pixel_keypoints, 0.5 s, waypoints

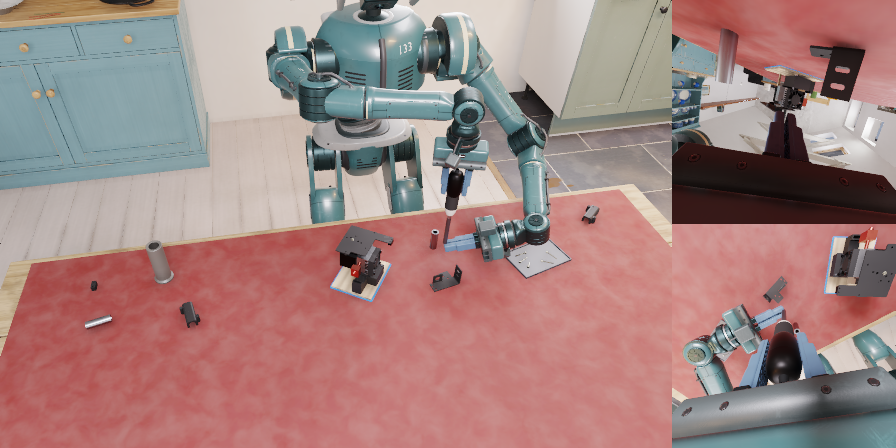R 265 -79 1208, 1 74 68, -98 -11 14, 34. L 278 53 1329, -96 19 19, -1 68 -74, 3. Base. Camera 1029, -1 -74 -68

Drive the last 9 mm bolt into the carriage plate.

R624381502620449504611447500 L658530516611537498609524502 B500500500
